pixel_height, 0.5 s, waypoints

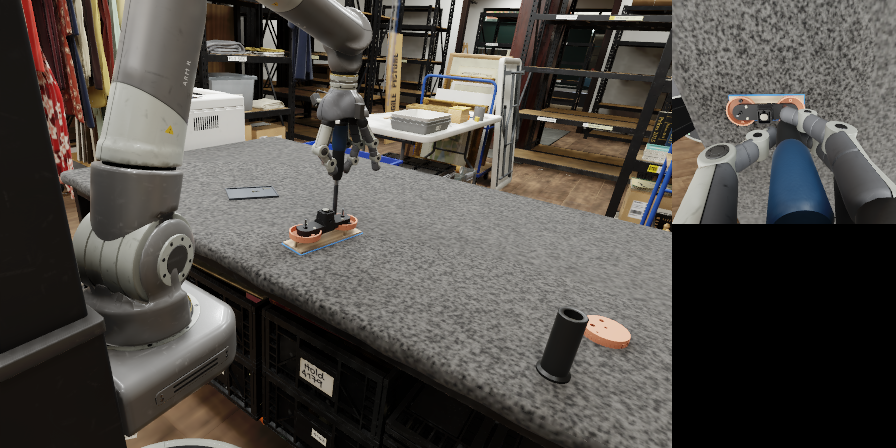R 23 252 928, 1 100 4, 77 -4 64, 19, tips 0 -18 174, 30 4 177, 0 25 177, -30 95 176. Base. Camera 427, 3 40 92, 100 -7 0

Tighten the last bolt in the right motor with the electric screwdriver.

R337167170500500500485t500519491i500498500m500471488r500500500 B500500500
